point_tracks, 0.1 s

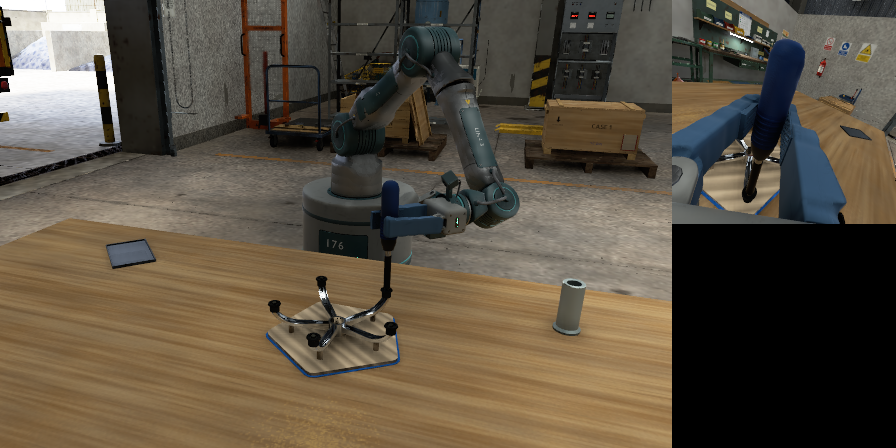R 76 -6 946, -93 12 -36, -38 -31 87, 28. Base. Camera 1265, 1 -94 -34
0: (435.6, 212.2, 0.989)
1: (383.8, 223.8, 0.925)
2: (371.8, 215.7, 0.967)
base: (0.000, 0.000, 0.000)

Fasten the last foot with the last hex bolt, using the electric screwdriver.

0: (435.2, 214.8, 0.990)
1: (379.9, 224.1, 0.939)
2: (374.9, 220.6, 0.956)
